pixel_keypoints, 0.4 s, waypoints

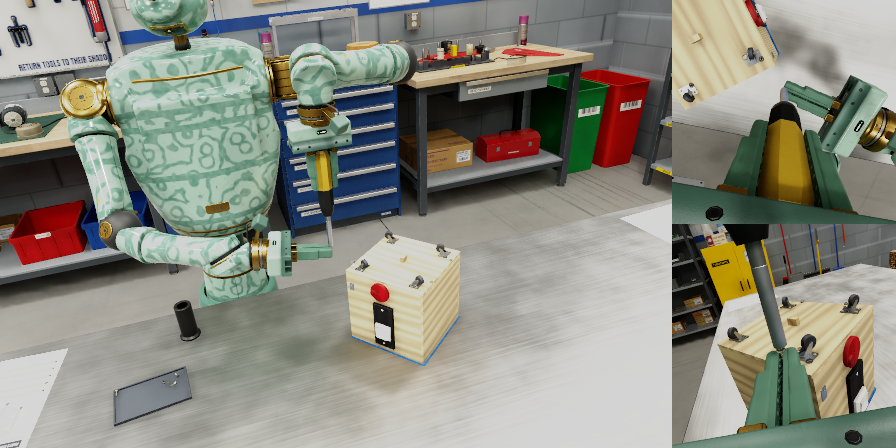R -20 56 1008, 100 -3 9, 9 45 -89, 2. L -23 -81 935, 9 88 47, -96 20 -19, 28. Base. Camera 730, -9 -88 -46

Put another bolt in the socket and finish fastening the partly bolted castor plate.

R432540499489534496490540502 L482352505484442507493440501 B500500500
